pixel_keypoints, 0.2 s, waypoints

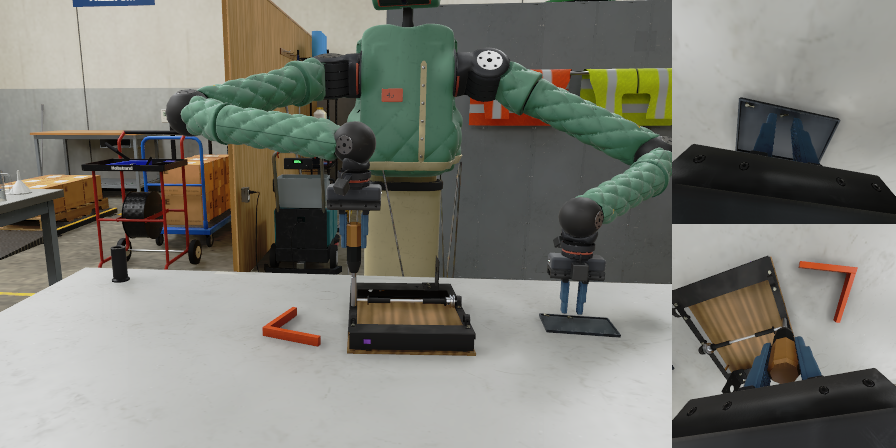R 38 38 1156, 0 97 24, -99 -2 10, 31. L 531 189 1224, 0 98 21, 98 4 -19, 22. Camera 475, 0 -98 -21

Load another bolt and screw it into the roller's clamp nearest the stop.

R517443501527526501507525500 L738547500
